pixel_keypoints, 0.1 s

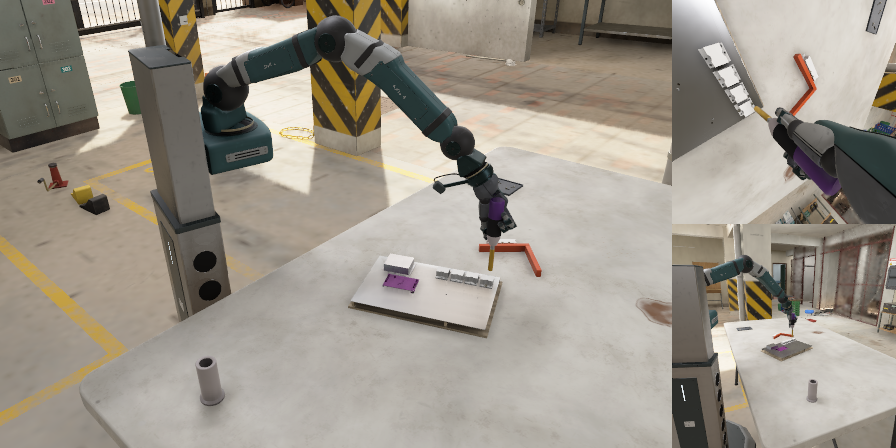R 388 25 1265, 34 83 -44, 54 21 81, 0, tips 71 93 77, 22 48 85, 5 41 73. Base. Camera 815, -4 -88 -48

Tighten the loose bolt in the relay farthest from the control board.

R648449500671513501673515501t493503502i500499494m501502493 B500500500
